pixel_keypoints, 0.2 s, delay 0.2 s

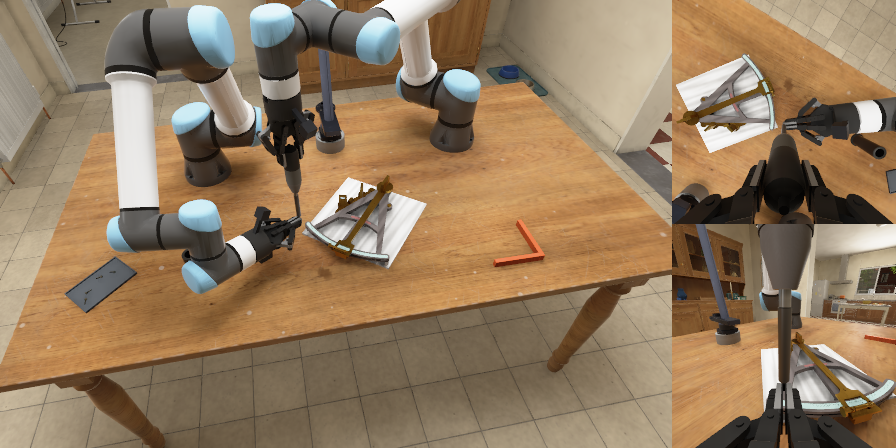R -110 -1 1063, 66 -41 63, 75 46 -49, 2. L -101 -158 923, 4 69 72, -77 48 -42, 37. Camera 1625, -3 -69 -72

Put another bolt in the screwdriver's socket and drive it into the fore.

R420529500454496499458500502 L447318499447399497460383500
